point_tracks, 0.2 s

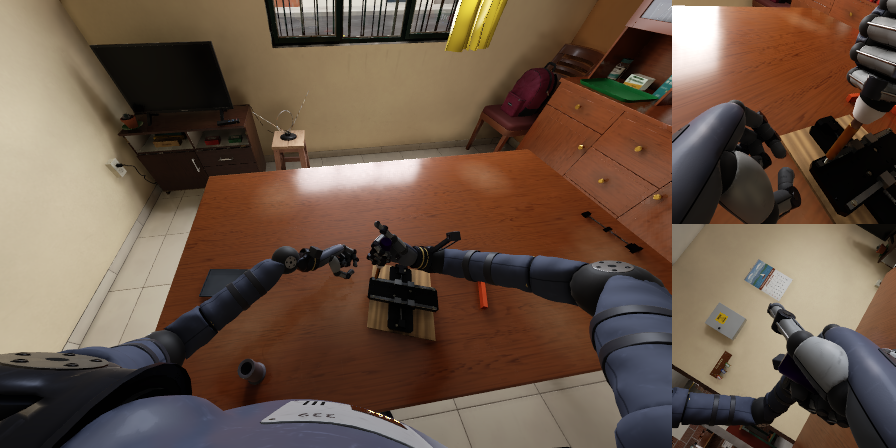R 84 81 531, -73 31 -61, -62 -68 40, 0, tips 68 95 78, 21 33 75, 6 28 64, -11 26 58, -27 35 69. L 60 142 689, 72 64 26, -41 70 -59, 3, tips 18 -34 106, 18 -60 108, 7 -44 74, -10 -40 66, -22 -39 59. Base. Head 9 50. Camera 692, 0 -64 -77
0: (398.4, 239.3, 0.604)
1: (373.4, 260.3, 0.527)
2: (367.6, 254.1, 0.535)
3: (0.068, 0.095, 0.078)
4: (0.021, 0.033, 0.075)
5: (0.006, 0.028, 0.064)
6: (-0.011, 0.026, 0.058)
7: (-0.027, 0.035, 0.069)
10: (325.9, 245.2, 0.658)
11: (353.0, 272.4, 0.683)
12: (355.7, 266.2, 0.696)
13: (0.018, -0.034, 0.106)
14: (0.018, -0.060, 0.108)
15: (0.007, -0.044, 0.074)
16: (-0.010, -0.040, 0.066)
17: (-0.022, -0.039, 0.059)
base: (0.000, 0.000, 0.000)
head: (0.163, 0.873)

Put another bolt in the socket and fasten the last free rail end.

0: (398.4, 239.4, 0.606)
1: (373.3, 260.3, 0.528)
2: (367.6, 254.1, 0.536)
3: (0.064, 0.095, 0.079)
4: (0.021, 0.033, 0.070)
5: (0.005, 0.031, 0.059)
6: (-0.011, 0.029, 0.054)
7: (-0.027, 0.036, 0.066)
10: (326.0, 245.2, 0.658)
11: (353.1, 272.4, 0.683)
12: (355.8, 266.2, 0.697)
15: (0.006, -0.043, 0.074)
16: (-0.010, -0.040, 0.065)
17: (-0.021, -0.039, 0.059)
head: (0.161, 0.873)
